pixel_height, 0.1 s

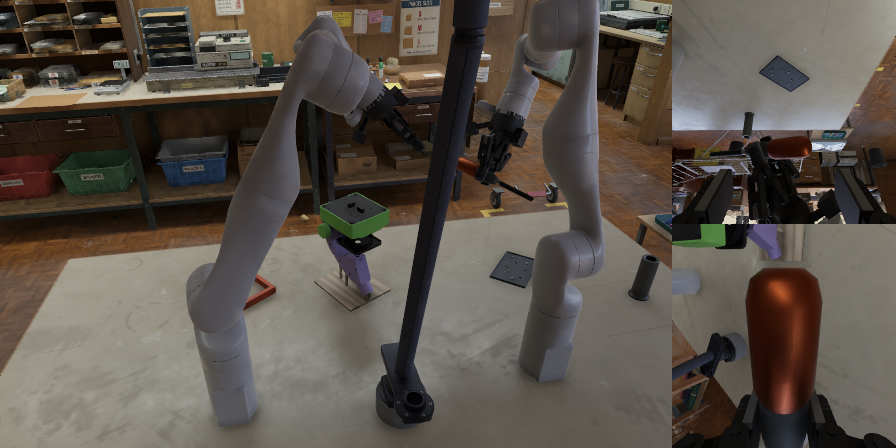R 343 487 1070, -40 81 -42, 60 58 54, 29. L 166 398 1079, 68 73 10, -14 0 99, 70. Camera 813, -2 50 87, 100 3 0

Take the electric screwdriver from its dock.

R473171329515487520471 L412138415
